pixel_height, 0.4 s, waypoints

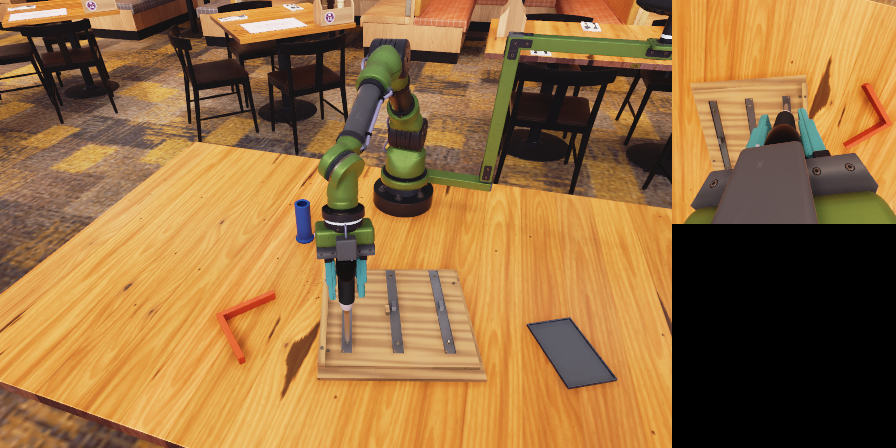R 5 550 538, 2 97 -25, -100 0 -8, 39. Camera 720, -1 60 80, 100 2 0

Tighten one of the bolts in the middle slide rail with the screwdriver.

R363279190500500500490
